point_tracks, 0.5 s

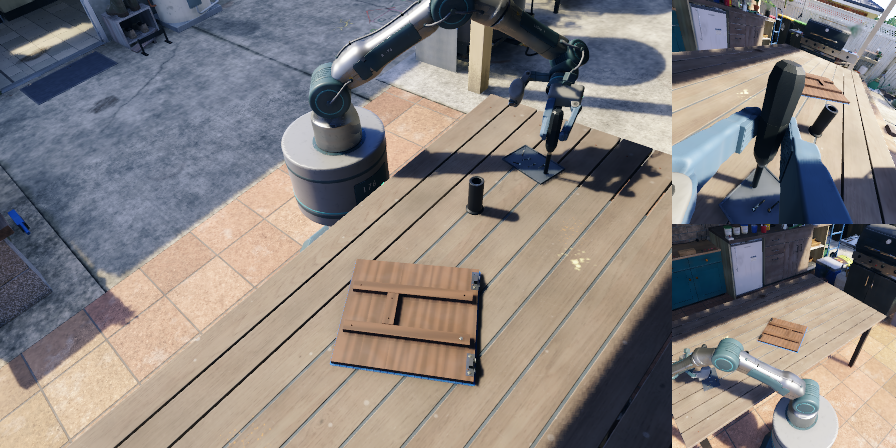R 552 -236 1293, -35 90 -26, -89 -23 40, 29. Base. Camera 1770, -15 -68 -72
0: (557.1, 94.7, 1.325)
1: (556.2, 134.3, 1.284)
2: (536.5, 131.3, 1.303)
base: (0.000, 0.000, 0.000)

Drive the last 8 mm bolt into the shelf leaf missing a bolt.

0: (559.4, 93.5, 1.327)
1: (552.8, 132.0, 1.292)
2: (544.7, 130.8, 1.300)
